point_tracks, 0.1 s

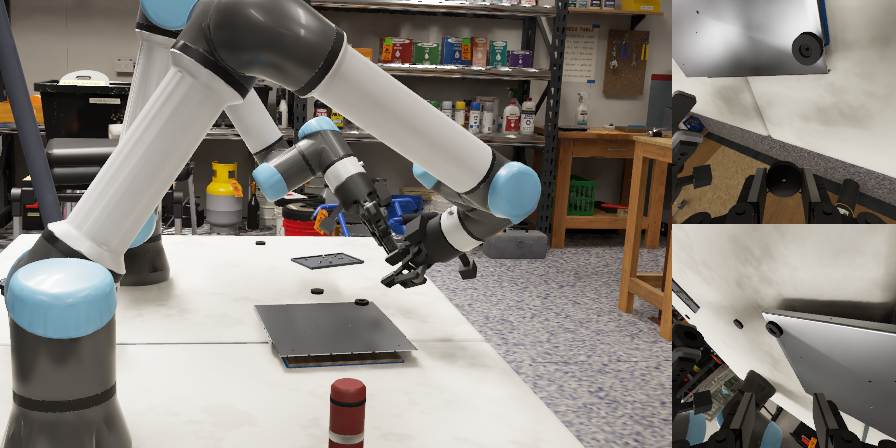R 104 76 1492, -62 43 65, -19 72 -67, 44. L 103 43 1615, 50 81 -31, 8 32 94, 26. Camera 485, 4 -98 -19
0: (442.6, 237.6, 1.414)
1: (396.8, 253.0, 1.514)
2: (391.4, 280.6, 1.471)
10: (357.3, 194.9, 1.653)
11: (389.6, 248.9, 1.637)
12: (389.1, 241.8, 1.594)

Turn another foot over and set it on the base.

0: (453.4, 247.8, 1.396)
1: (403.8, 251.6, 1.495)
2: (395.4, 280.7, 1.458)
10: (348.8, 201.5, 1.626)
11: (388.4, 249.5, 1.591)
12: (386.6, 241.7, 1.559)
